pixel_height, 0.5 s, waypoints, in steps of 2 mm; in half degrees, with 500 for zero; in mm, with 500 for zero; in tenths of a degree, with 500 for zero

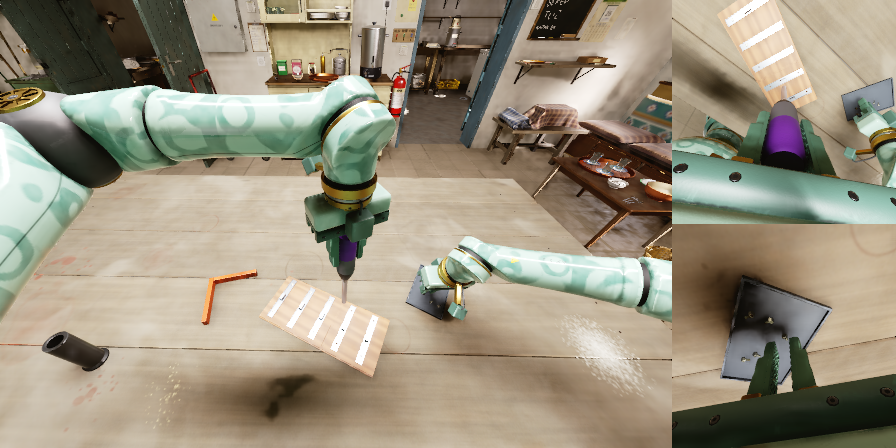R 251 547 328, -8 96 27, -100 -7 -7, 14. L 17 295 243, 1 100 -1, 91 0 41, 33. Base. Camera 1340, 0 68 73, 100 0 0

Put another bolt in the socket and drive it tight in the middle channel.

R434292396479589508495 L345253523500500500490 B500500500
